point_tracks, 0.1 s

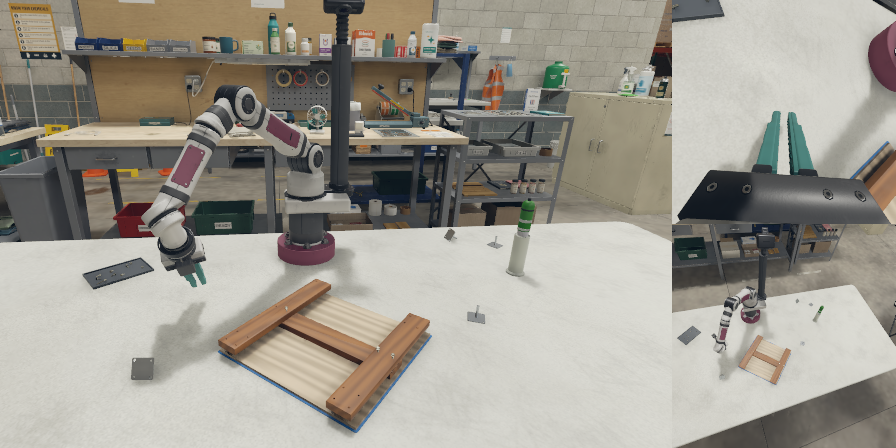R -319 131 930, -2 58 81, 94 -27 21, 10. Camera 1278, 2 -93 -36
0: (181.9, 252.5, 0.832)
1: (190.3, 281.5, 0.927)
2: (203.4, 277.7, 0.933)

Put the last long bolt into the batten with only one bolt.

0: (169.6, 246.6, 0.848)
1: (180.8, 279.7, 0.936)
2: (194.0, 276.8, 0.940)
